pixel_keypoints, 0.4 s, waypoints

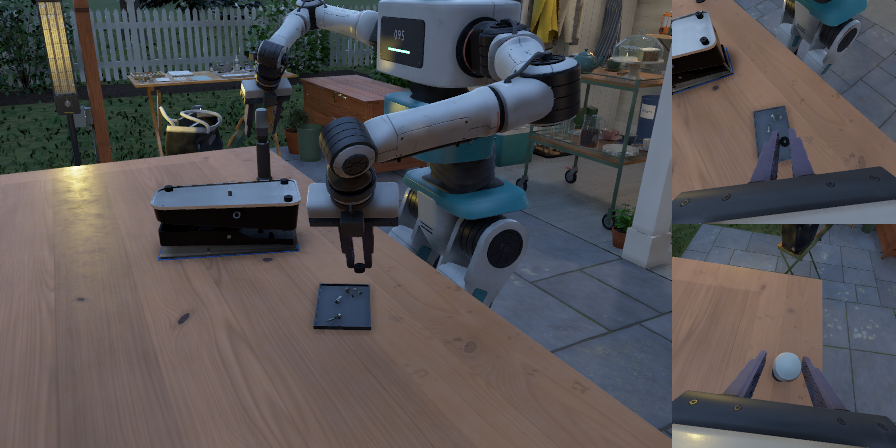R -220 -274 1644, -21 62 75, 91 -16 39, 64. L 39 57 931, 9 60 79, 99 0 -11, 17. Base. Camera 1282, 0 -92 -38

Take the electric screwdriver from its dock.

R429310500417359505431357495 L466446549476513548465515542 B500500500
